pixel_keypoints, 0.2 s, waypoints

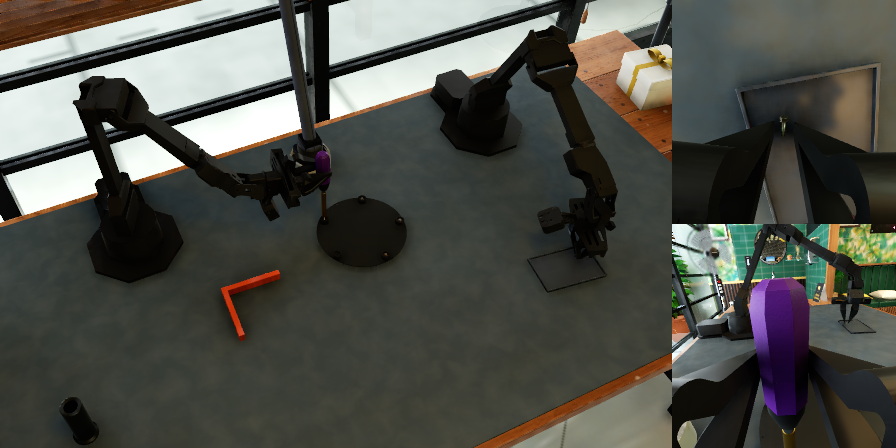R -26 -116 1599, 94 -16 30, 32 71 -62, 30. L 546 65 1651, 0 65 76, 7 75 -65, 14. Camera 1310, 0 -65 -76

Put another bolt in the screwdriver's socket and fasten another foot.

R435432501484411499490429503 L753490501740548503738536499
